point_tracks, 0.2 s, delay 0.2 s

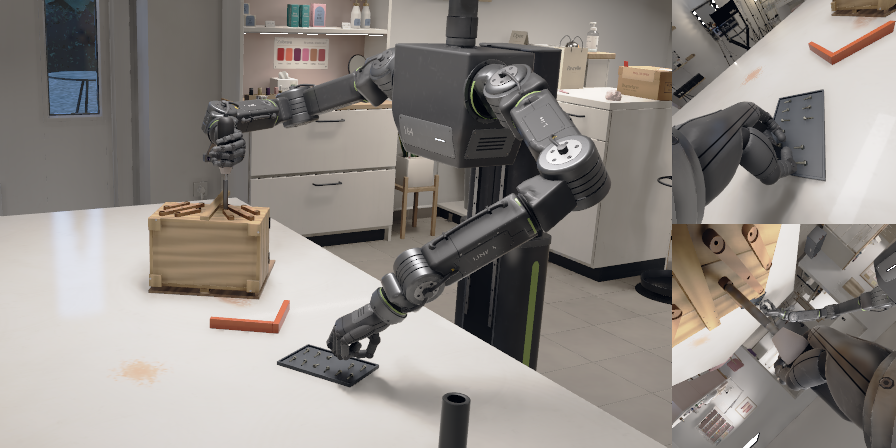R -248 -132 1769, -41 33 -85, 90 32 -30, 0, tips 14 41 101, 19 46 104, 4 32 100, -11 40 103, -22 38 90. L 27 228 1464, -4 88 47, 100 3 3, 3, tips 14 -28 90, 15 -51 92, 5 -37 62, -8 -34 55, -18 -33 50. Base. Camera 622, 4 -97 -26
0: (242.7, 143.3, 1.871)
1: (209.2, 157.0, 1.772)
2: (217.6, 159.9, 1.766)
3: (0.014, 0.041, 0.101)
4: (0.019, 0.046, 0.104)
5: (0.004, 0.032, 0.100)
6: (-0.011, 0.040, 0.103)
7: (-0.022, 0.038, 0.090)
10: (354.7, 298.3, 1.408)
11: (357.8, 358.4, 1.465)
12: (344.1, 358.0, 1.464)
13: (0.014, -0.028, 0.090)
14: (0.015, -0.051, 0.092)
15: (0.005, -0.037, 0.062)
16: (-0.008, -0.034, 0.055)
17: (-0.018, -0.033, 0.050)
base: (0.000, 0.000, 0.000)

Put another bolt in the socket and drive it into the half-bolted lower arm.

0: (242.5, 141.3, 1.869)
1: (209.0, 154.9, 1.771)
2: (217.4, 157.8, 1.764)
3: (0.020, 0.056, 0.094)
4: (0.016, 0.030, 0.096)
5: (0.004, 0.033, 0.101)
10: (354.7, 298.5, 1.408)
11: (357.7, 358.5, 1.465)
12: (344.1, 358.1, 1.464)
13: (0.014, -0.029, 0.090)
17: (-0.018, -0.033, 0.049)
